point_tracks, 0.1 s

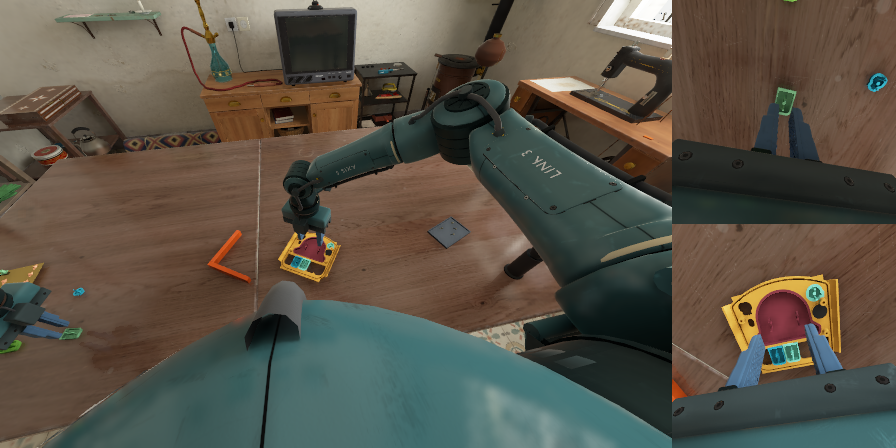R -71 39 623, 0 63 78, 93 28 -23, 48. L -618 231 494, 0 63 77, -6 -77 63, 14. Base. Camera 574, 0 -63 -77
0: (304.8, 207.7, 0.530)
1: (298.5, 233.6, 0.631)
2: (320.7, 240.7, 0.615)
10: (-10.6, 310.0, 0.401)
11: (60.1, 320.1, 0.504)
12: (49.0, 336.4, 0.483)
base: (0.000, 0.000, 0.000)

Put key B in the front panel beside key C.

0: (304.8, 207.8, 0.530)
1: (298.5, 233.6, 0.631)
2: (320.7, 240.7, 0.616)
10: (-2.5, 312.3, 0.411)
11: (65.0, 321.8, 0.514)
12: (54.4, 337.8, 0.493)
